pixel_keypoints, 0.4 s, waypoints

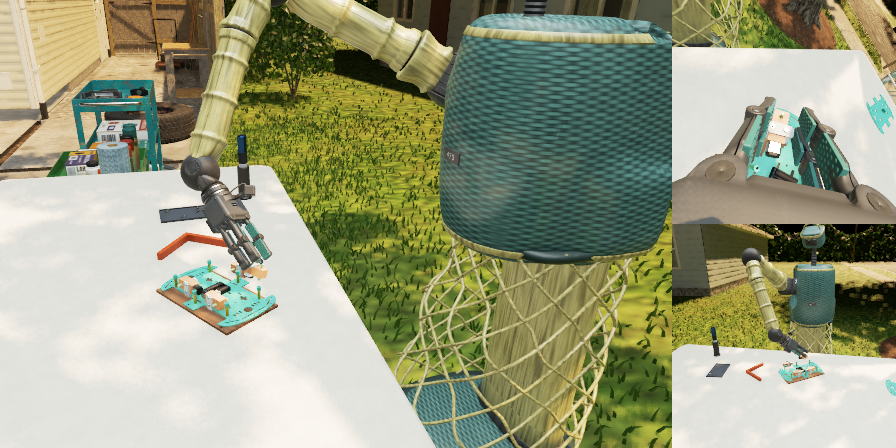R -177 69 1095, 55 81 -21, -42 5 -91, 33. Base. Camera 599, 3 -92 -40

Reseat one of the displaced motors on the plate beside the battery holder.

R387477426417552419413548430
